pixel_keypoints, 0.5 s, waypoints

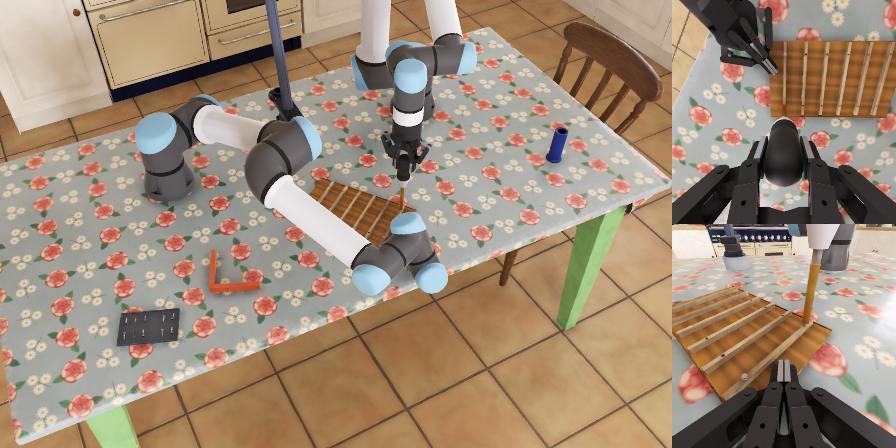R 173 30 1827, -19 -35 92, 97 -18 14, 0. L 182 -164 1770, 2 69 73, -89 -31 32, 36. Camera 2151, -1 -68 -73

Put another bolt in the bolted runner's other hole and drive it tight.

R575541502558518502565516502 L569355500558404499574412501
